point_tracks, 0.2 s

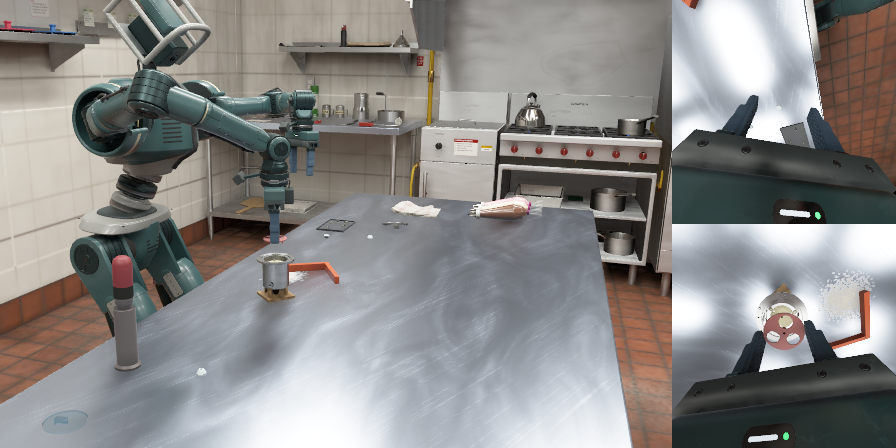R -145 25 1583, -1 97 26, -8 -26 96, 55. L -105 -163 2025, -3 98 20, -66 -17 73, 69. Base. Camera 553, 1 -97 -24
0: (273.5, 184.0, 1.552)
1: (273.7, 237.9, 1.547)
2: (274.1, 229.4, 1.619)
10: (301.2, 129.5, 2.000)
11: (291.4, 167.6, 2.057)
12: (309.6, 171.0, 1.992)
base: (0.000, 0.000, 0.000)

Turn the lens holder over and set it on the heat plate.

0: (274.7, 192.6, 1.558)
1: (274.3, 246.0, 1.553)
2: (274.5, 238.4, 1.619)
10: (301.0, 129.2, 1.999)
11: (291.7, 166.9, 2.060)
12: (309.9, 170.8, 1.995)
